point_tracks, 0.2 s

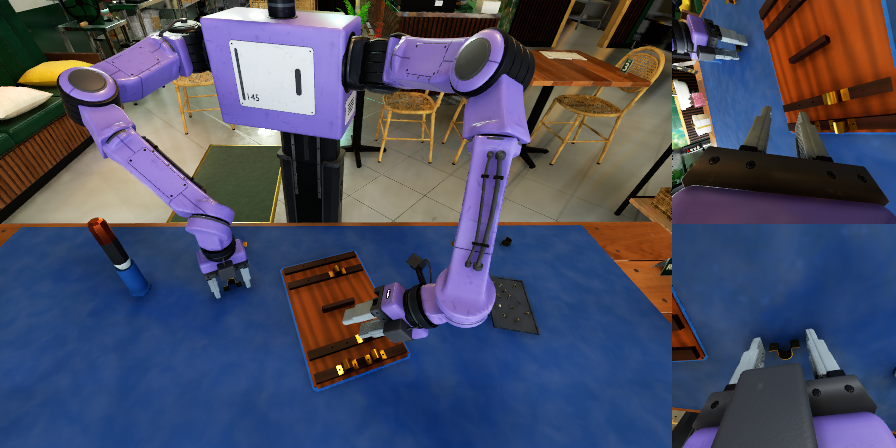R -250 148 745, -3 74 67, -89 28 -35, 60. L 41 185 579, -70 38 60, 67 66 35, 36. Base. Camera 634, 2 -74 -68
0: (219.9, 250.8, 0.664)
1: (247.6, 278.8, 0.759)
2: (213.9, 290.6, 0.731)
10: (411.3, 308.1, 0.506)
11: (366.3, 330.2, 0.589)
12: (347.3, 313.8, 0.569)
base: (0.000, 0.000, 0.000)

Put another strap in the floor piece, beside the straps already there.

0: (219.9, 250.8, 0.664)
1: (239.5, 281.7, 0.752)
2: (222.5, 287.6, 0.738)
10: (411.3, 308.1, 0.506)
11: (366.3, 330.1, 0.589)
12: (347.3, 313.8, 0.569)
